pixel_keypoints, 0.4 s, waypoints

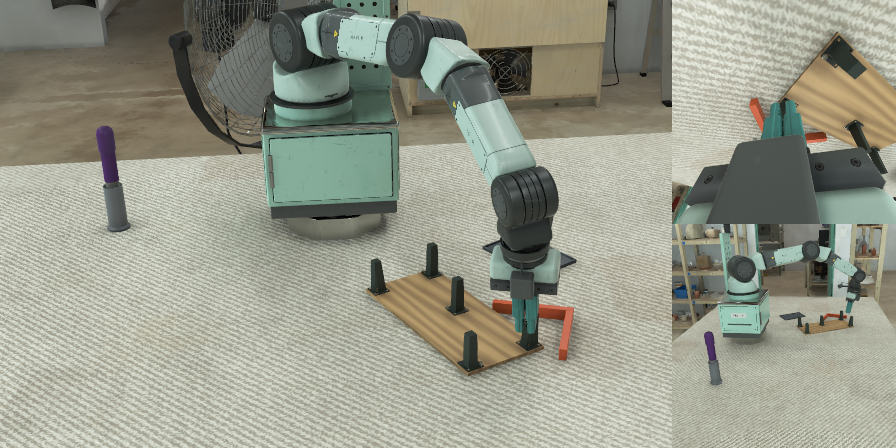R 285 146 1472, 12 82 56, -95 -6 29, 7. Camera 840, -4 -91 -42

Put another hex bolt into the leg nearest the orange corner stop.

R689580517698673517678670517
